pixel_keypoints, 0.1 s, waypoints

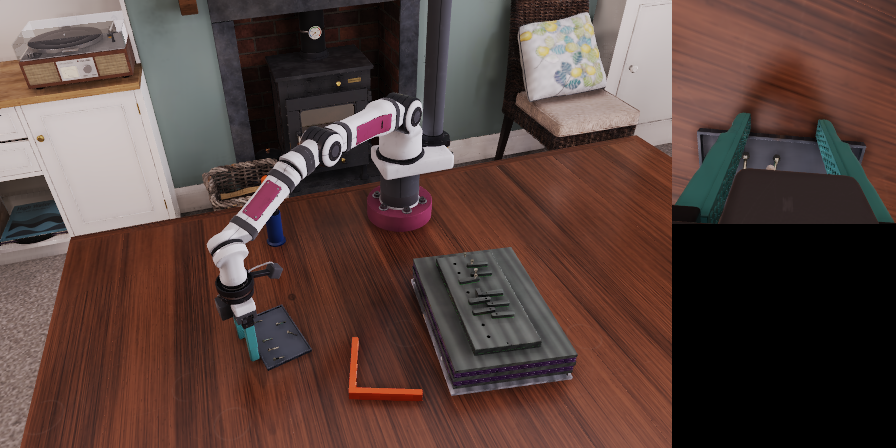R -177 240 1094, 5 81 59, -48 -50 72, 56. Camera 1604, -5 -81 -59

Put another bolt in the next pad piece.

R407609505424692504410655504
